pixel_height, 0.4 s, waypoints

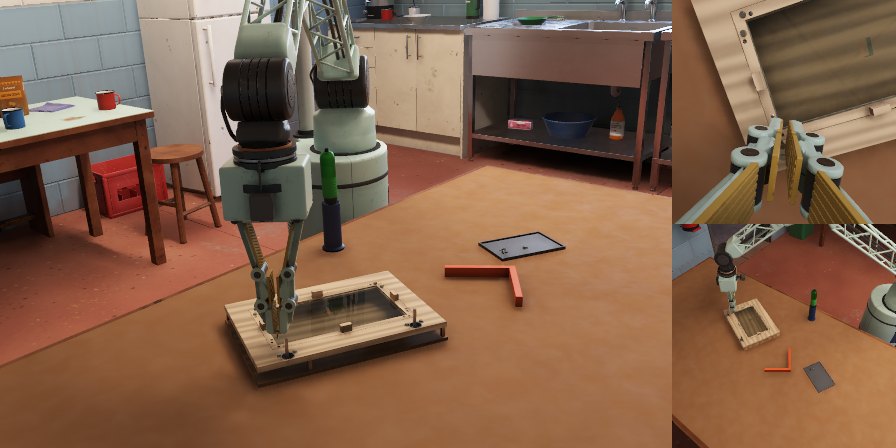R -114 494 942, -1 100 -5, 100 0 -7, 5. Base. Camera 574, -2 35 94, 100 5 0

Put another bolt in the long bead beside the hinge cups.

R278323064501500500499 B499500500
